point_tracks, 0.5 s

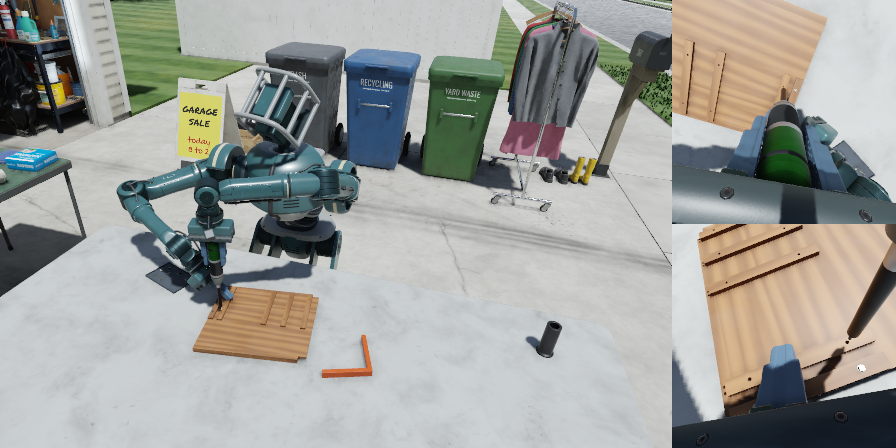R -331 220 1358, 66 73 20, -27 48 -84, 0. L -331 99 1212, -4 86 51, -100 -4 -1, 35. Base. Camera 930, 4 -86 -51
0: (199.2, 267.0, 1.334)
1: (228.8, 292.7, 1.367)
2: (225.7, 296.6, 1.350)
10: (209.7, 221.4, 1.151)
11: (204.0, 258.6, 1.212)
12: (224.1, 259.5, 1.212)
base: (0.000, 0.000, 0.000)

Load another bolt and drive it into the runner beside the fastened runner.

0: (199.5, 268.2, 1.336)
1: (228.9, 293.9, 1.369)
2: (225.9, 297.9, 1.352)
10: (210.2, 225.2, 1.155)
11: (210.9, 262.4, 1.216)
12: (218.2, 262.7, 1.216)
